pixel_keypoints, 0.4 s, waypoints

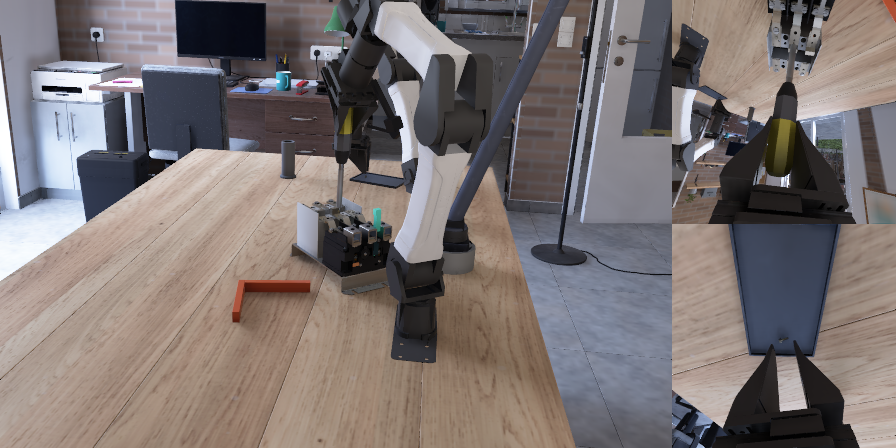R 86 -162 2019, -3 94 33, -26 31 -91, 25. L 19 -177 1286, -31 54 78, -89 11 -43, 30. Camera 1302, 3 -94 -33

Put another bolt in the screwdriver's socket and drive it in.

R530356500530414500526419500 L530293503499361505518359501
